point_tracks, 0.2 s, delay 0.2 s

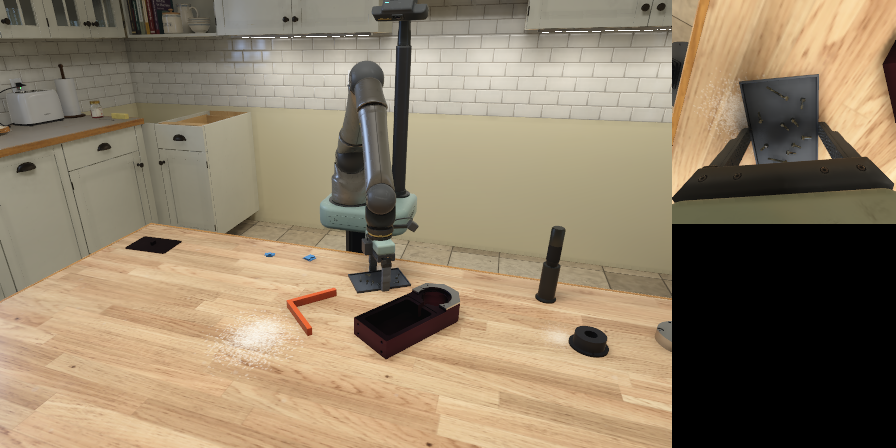R 116 143 1203, 2 92 38, 23 37 -90, 96. Base. Camera 608, -2 -92 -38
0: (378.9, 235.5, 1.157)
1: (371.5, 266.2, 1.255)
2: (385.0, 286.7, 1.151)
base: (0.000, 0.000, 0.000)

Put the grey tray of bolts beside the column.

0: (379.0, 236.0, 1.159)
1: (370.7, 265.8, 1.262)
2: (385.9, 288.5, 1.145)
